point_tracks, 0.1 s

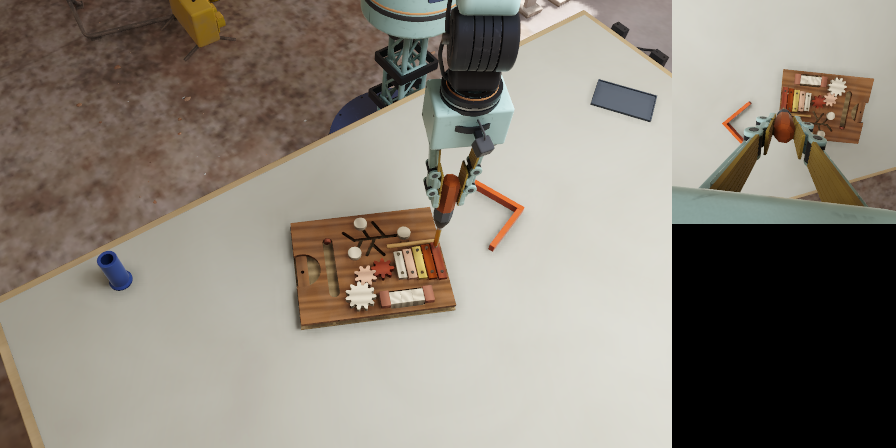R 204 -58 1083, 2 57 82, -100 9 -4, 33. Base. Camera 1103, -1 -55 -83
0: (456.9, 146.7, 0.984)
1: (461.4, 189.8, 1.084)
2: (432.6, 192.3, 1.082)
base: (0.000, 0.000, 0.000)

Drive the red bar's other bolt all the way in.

0: (457.5, 147.3, 0.985)
1: (452.9, 190.9, 1.085)
2: (442.1, 191.8, 1.084)
